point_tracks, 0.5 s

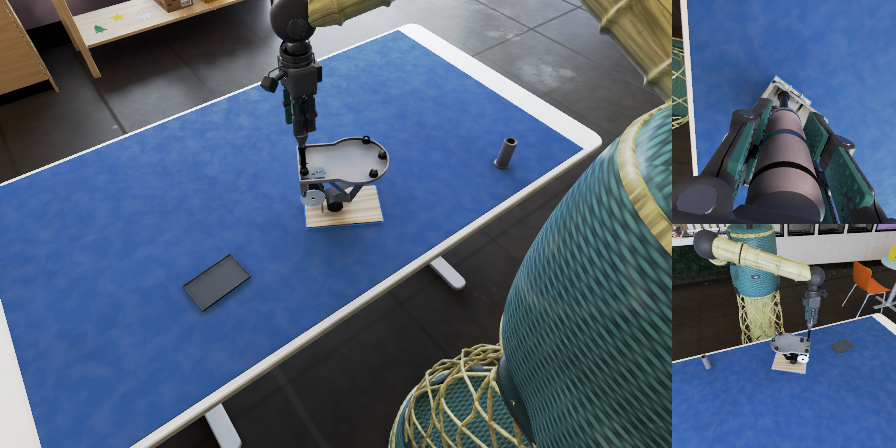R -80 -232 968, -1 62 79, -44 -71 55, 34. Base. Camera 981, 0 -61 -79
0: (296.3, 71.3, 0.873)
1: (304.1, 126.3, 0.953)
2: (294.7, 112.4, 0.982)
base: (0.000, 0.000, 0.000)

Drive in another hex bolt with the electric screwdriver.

0: (297.0, 71.9, 0.874)
1: (301.7, 122.4, 0.963)
2: (298.2, 117.2, 0.974)
